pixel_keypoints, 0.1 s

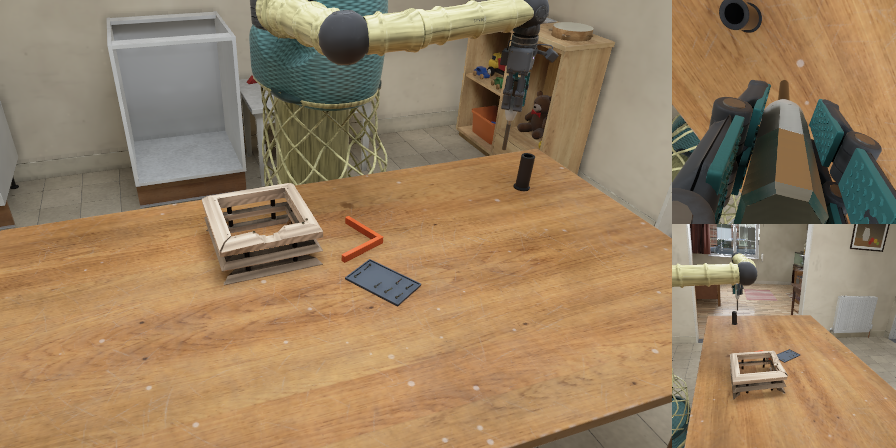R 471 -326 1498, 0 83 55, -44 49 -75, 31. Base. Camera 816, 1 -84 -54

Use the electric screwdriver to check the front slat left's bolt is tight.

R669251484663318477660321493 B500500500
